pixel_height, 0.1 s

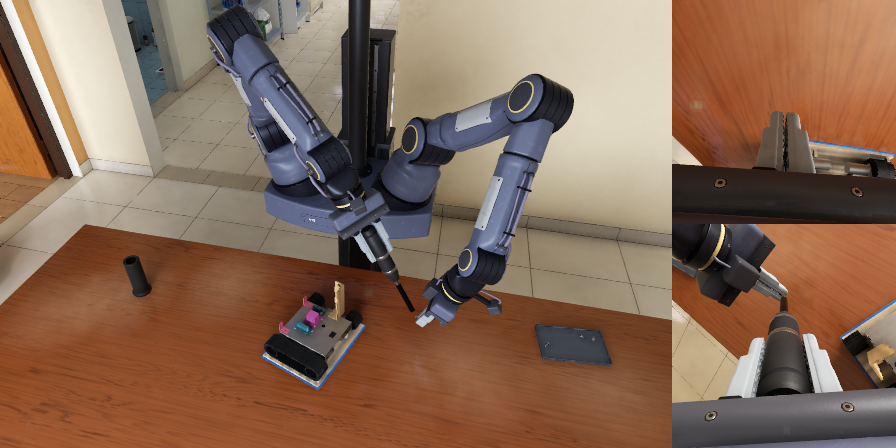R 80 675 754, 45 87 -21, -84 35 -41, 32. L 181 840 708, -39 90 17, -41 0 -91, 2. Base. Camera 915, -1 62 78, 100 1 0

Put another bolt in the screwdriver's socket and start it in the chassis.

R378249241500500500468 L420315084500500500498 B500500500
